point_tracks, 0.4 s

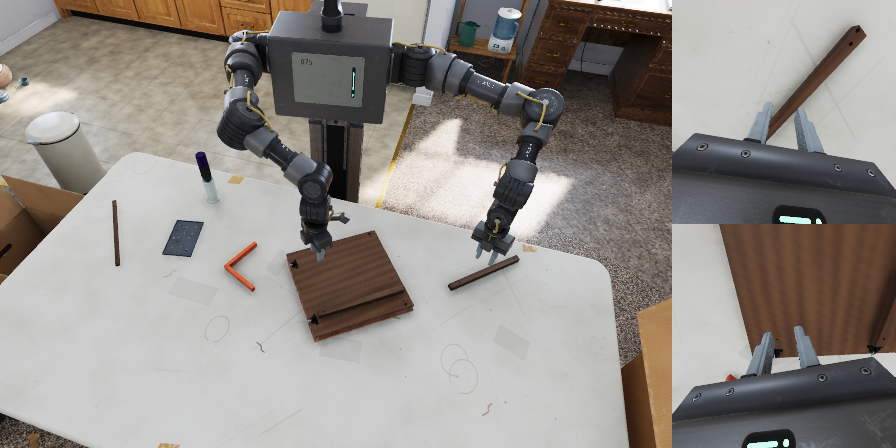R -57 85 1324, -1 64 76, 49 67 -56, 30. L 466 106 1363, 1 68 73, 77 46 -44, 32. Base. Camera 1166, 1 -65 -76
0: (315.2, 225.8, 1.233)
1: (312.6, 245.3, 1.338)
2: (320.2, 256.9, 1.310)
10: (494.0, 231.2, 1.275)
11: (491.8, 261.0, 1.351)
12: (476.5, 252.7, 1.374)
base: (0.000, 0.000, 0.000)

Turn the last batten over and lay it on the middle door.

0: (315.2, 225.8, 1.233)
1: (312.7, 245.3, 1.339)
2: (320.2, 256.9, 1.311)
10: (496.2, 243.2, 1.275)
11: (490.3, 272.8, 1.351)
12: (479.7, 260.4, 1.381)
